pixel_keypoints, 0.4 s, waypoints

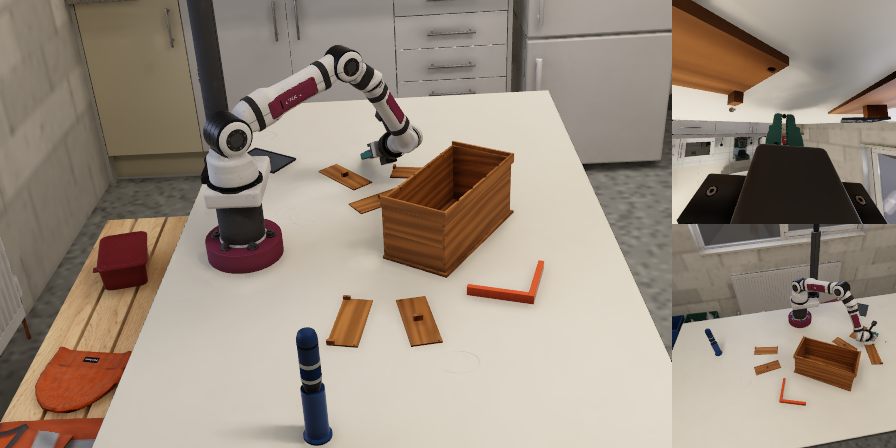R 83 -183 2253, -37 9 93, -90 21 -38, 6. Camera 975, -8 -87 -49

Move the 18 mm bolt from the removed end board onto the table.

R549387501533398501527400502
